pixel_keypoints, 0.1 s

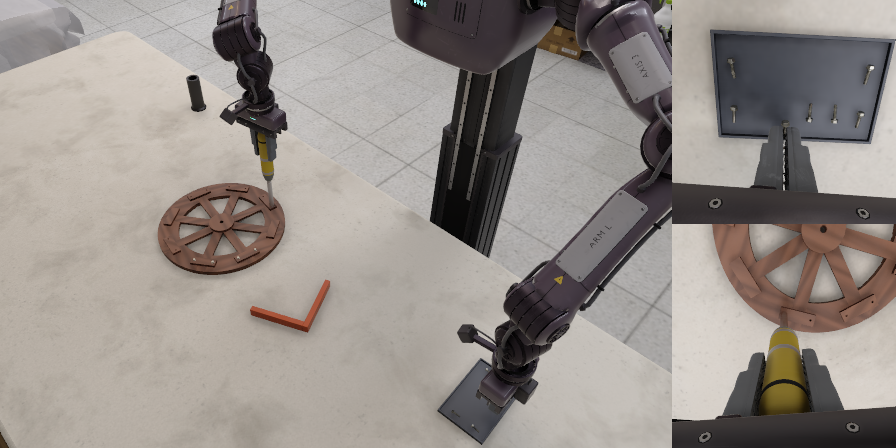R -163 -166 1294, 1 70 71, -82 -40 41, 29. L 289 324 1004, 1 71 70, 70 -50 50, 2. Base. Camera 1739, -1 -71 -70

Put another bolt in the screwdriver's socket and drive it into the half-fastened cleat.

R423328503433396508426391498 L673715500661764499657773501 B500500500
